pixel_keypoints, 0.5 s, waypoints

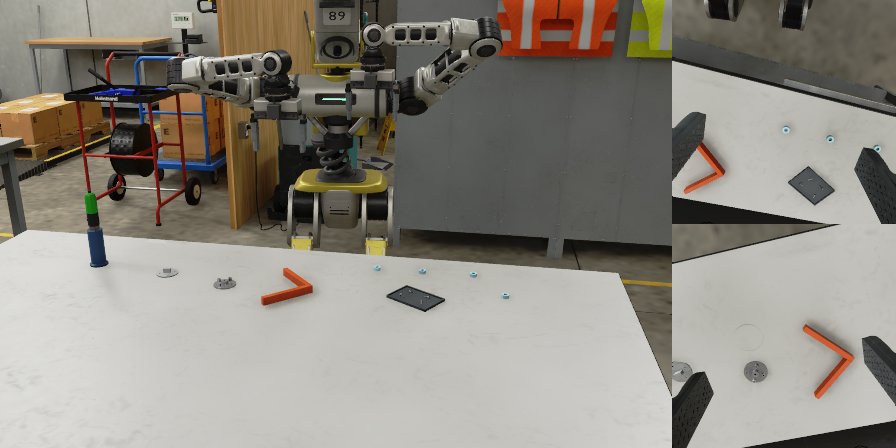R -143 -195 1712, 1 95 32, 98 6 -19, 110. L 96 -287 1793, 0 95 33, 98 6 -18, 110. Base. Camera 697, -1 -94 -33

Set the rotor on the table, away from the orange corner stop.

R450314495427385493477386497 L541269503565338505516337501 B502500432
